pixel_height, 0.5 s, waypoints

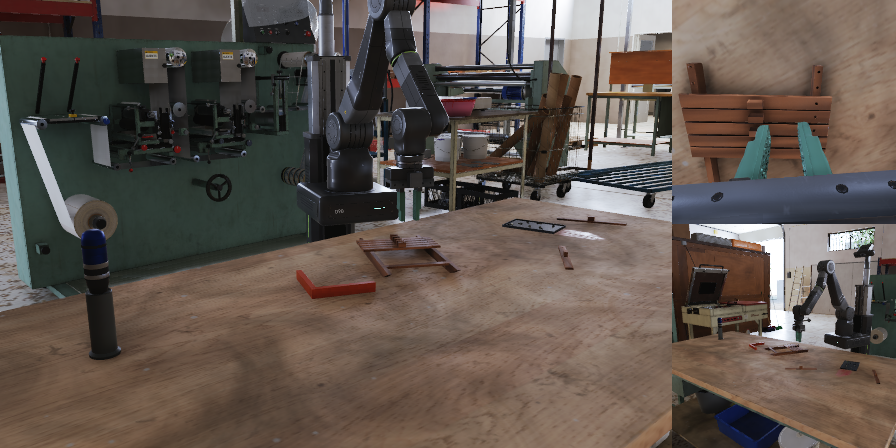R 175 333 1504, 1 100 0, 96 0 27, 27. Base. Camera 420, 0 23 97, 100 1 0

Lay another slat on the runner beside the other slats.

R459213096500463501510 B500500500
